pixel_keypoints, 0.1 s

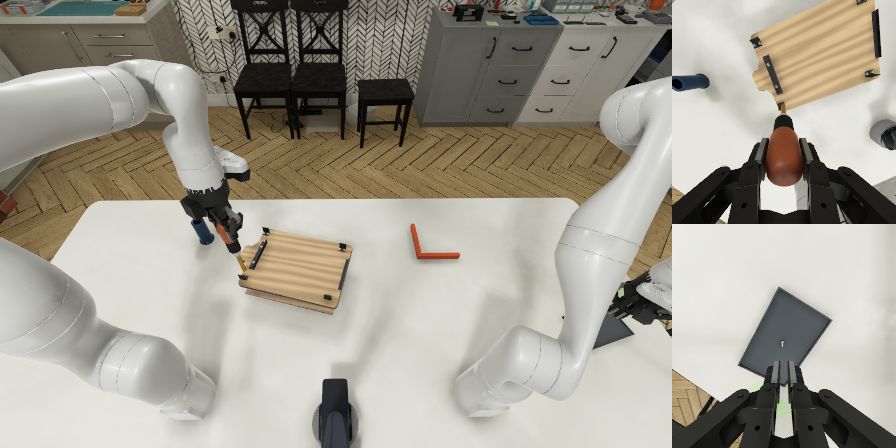R 715 216 766, -1 64 77, -73 -53 43, 8. L -243 9 668, 0 66 75, 82 43 -37, 34. Camera 1581, 0 -63 -77

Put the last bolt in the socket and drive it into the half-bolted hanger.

R816596518786637513771623518 L372443499393508508386501490
